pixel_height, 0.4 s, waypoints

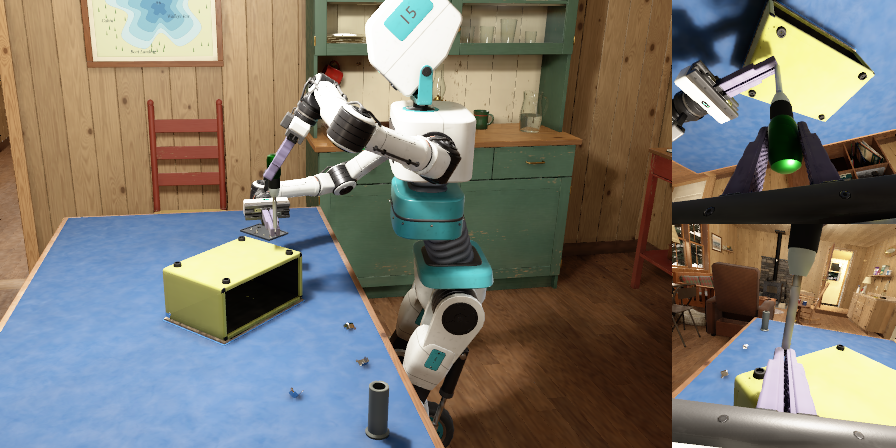R -159 625 1751, 24 13 -96, -97 0 -25, 3. L -166 459 1740, -53 85 1, -1 1 -100, 37. Base. Camera 829, 0 33 95, 100 -1 0

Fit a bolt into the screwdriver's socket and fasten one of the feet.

R274229205500499499501 L270172367500500500463 B500500500
